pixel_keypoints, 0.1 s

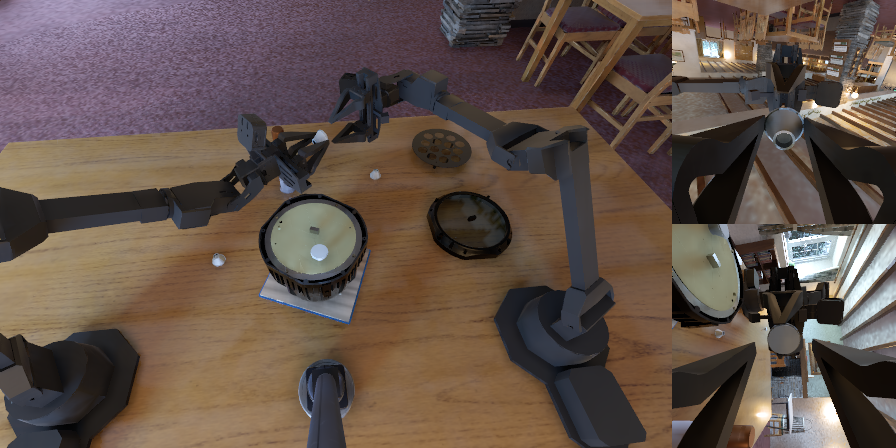R -2 -188 611, -76 57 -30, -11 -57 -81, 46. L -33 -164 598, 76 -57 31, -64 -58 50, 31. Head -6 54. Camera 659, 0 -59 -81

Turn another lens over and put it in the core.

R536320494495384497490339489 L431421500475365498489381503
